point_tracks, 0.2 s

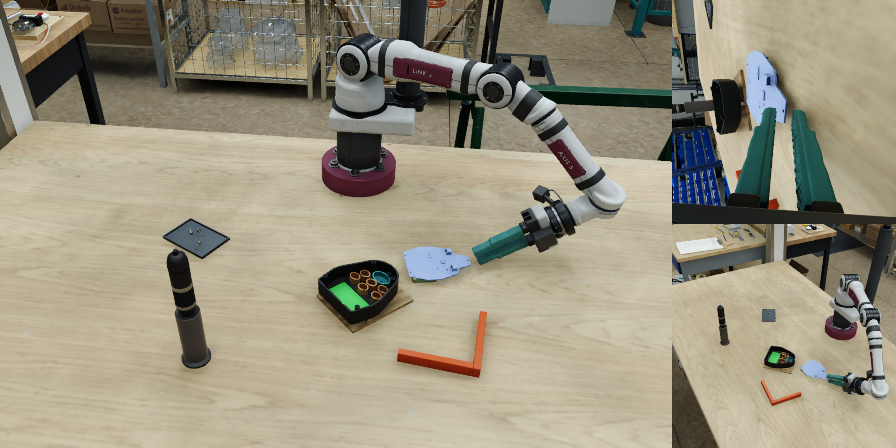R 277 58 1209, -88 42 23, 47 68 56, 14. Camera 795, 0 -80 -60
0: (540.1, 226.8, 1.182)
1: (477.2, 247.4, 1.200)
2: (483.4, 259.1, 1.219)

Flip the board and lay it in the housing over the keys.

0: (541.1, 218.2, 1.170)
1: (477.7, 239.5, 1.190)
2: (484.2, 251.4, 1.208)
